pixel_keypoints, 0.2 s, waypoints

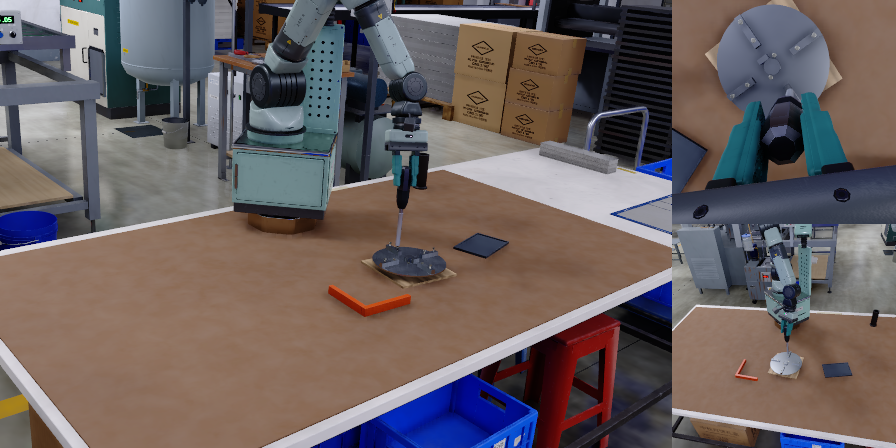R 167 -103 1825, -3 100 7, -99 -1 -17, 29. Camera 739, 7 -94 -35

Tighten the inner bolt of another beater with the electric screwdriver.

R569362500571435499564436502
